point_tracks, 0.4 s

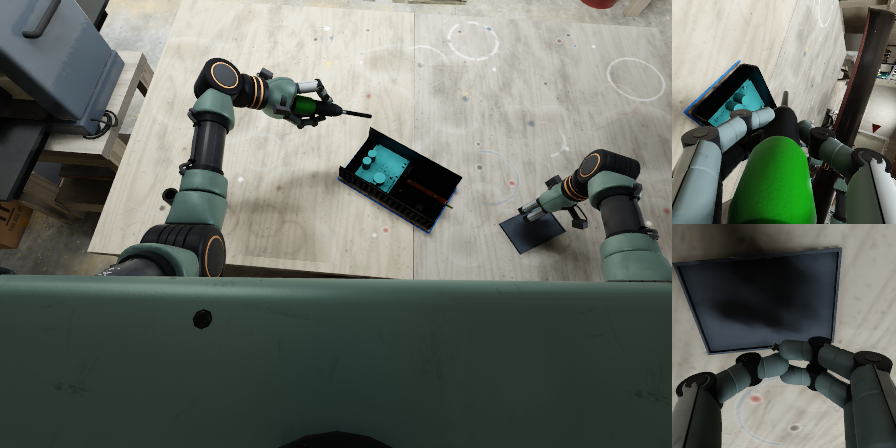R 504 -26 847, -7 32 94, -92 35 -19, 0, tips 0 -5 128, 12 5 130, -12 3 130. L -31 -264 735, 78 -6 63, 51 -52 -69, 20, tips 0 19 144, 12 -16 146, -12 -20 146. Base. Camera 830, 0 -36 -93
0: (563.0, 194.2, 0.734)
1: (532.3, 211.5, 0.849)
2: (526.1, 214.2, 0.846)
3: (0.000, -0.005, 0.128)
4: (0.012, 0.005, 0.130)
5: (-0.012, 0.003, 0.130)
10: (273.8, 96.2, 0.660)
11: (325.8, 99.0, 0.721)
12: (317.2, 112.4, 0.749)
13: (0.000, 0.019, 0.144)
14: (0.012, -0.016, 0.146)
15: (-0.012, -0.020, 0.146)
base: (0.000, 0.000, 0.000)

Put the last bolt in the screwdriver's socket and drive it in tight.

0: (547.2, 175.5, 0.715)
1: (513.3, 194.6, 0.831)
2: (506.2, 193.7, 0.828)
3: (0.000, -0.004, 0.128)
4: (0.012, 0.004, 0.129)
5: (-0.012, 0.002, 0.130)
10: (273.6, 95.9, 0.659)
11: (324.0, 101.3, 0.726)
12: (318.6, 109.8, 0.743)
13: (0.000, -0.010, 0.129)
14: (0.012, 0.006, 0.135)
15: (-0.012, 0.008, 0.132)
